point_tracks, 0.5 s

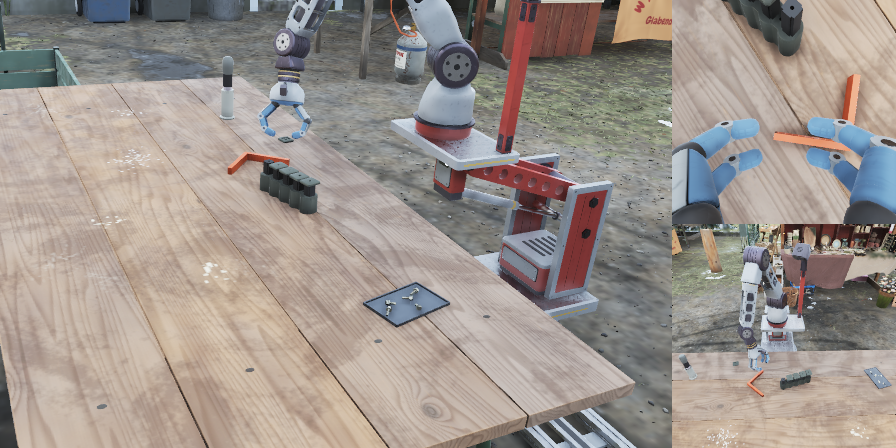R -144 -235 2060, -10 99 9, -99 -10 4, 47, tips 18 -32 131, 18 32 131, -18 32 131, -18 -32 131. Base. Camera 1544, 7 -90 -44
0: (286.4, 92.5, 2.049)
1: (294.5, 138.1, 2.058)
2: (270.0, 135.6, 2.061)
3: (0.018, -0.032, 0.131)
4: (0.018, 0.032, 0.131)
5: (-0.018, 0.032, 0.131)
6: (-0.018, -0.032, 0.131)
base: (0.000, 0.000, 0.000)

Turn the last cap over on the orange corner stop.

0: (294.1, 90.3, 2.170)
1: (292.6, 133.6, 2.167)
2: (273.6, 128.1, 2.198)
